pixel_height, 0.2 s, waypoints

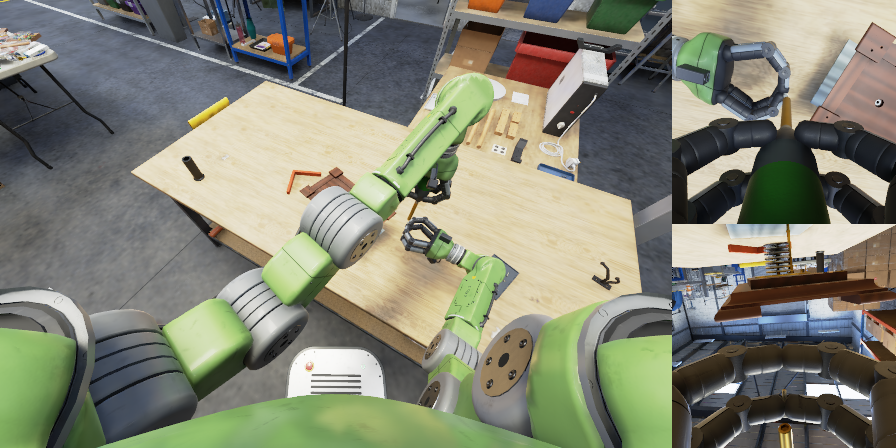R 215 633 398, -81 2 58, -58 -6 -81, 0, tips 18 -6 130, 18 5 130, -18 7 130, -18 -7 130. L 222 478 400, 1 100 0, -94 1 35, 10, tips 19 13 129, 18 -12 130, -18 -10 130, -18 12 130. Base. Camera 785, 0 84 54, 100 0 0

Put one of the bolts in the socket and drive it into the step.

R402226154506499498500t500502499i500495497m500495497r500505497 L420194308500500500490t500487490i500524482m500522482r500476483 B500499500
